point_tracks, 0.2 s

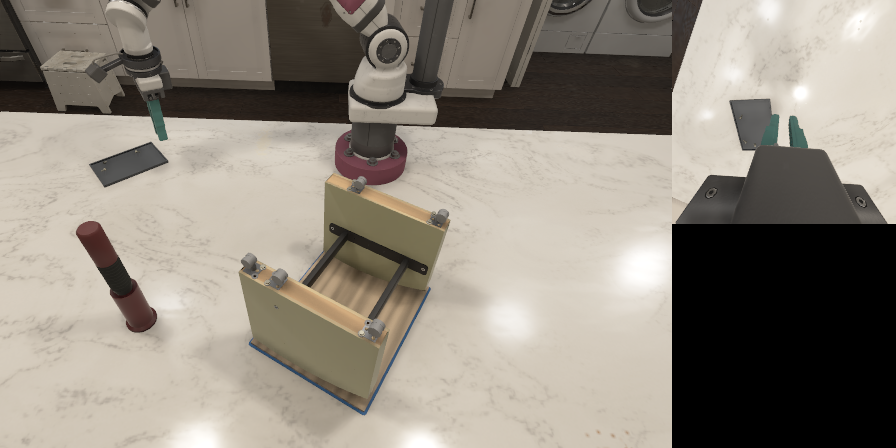R -371 -196 865, -10 66 74, 52 67 -53, 14. Camera 610, 4 -69 -72
0: (145.5, 77.8, 0.776)
1: (157.3, 126.0, 0.874)
2: (162.0, 134.8, 0.856)

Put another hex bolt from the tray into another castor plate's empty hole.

0: (132.1, 79.6, 0.803)
1: (145.4, 125.2, 0.903)
2: (147.2, 134.4, 0.883)
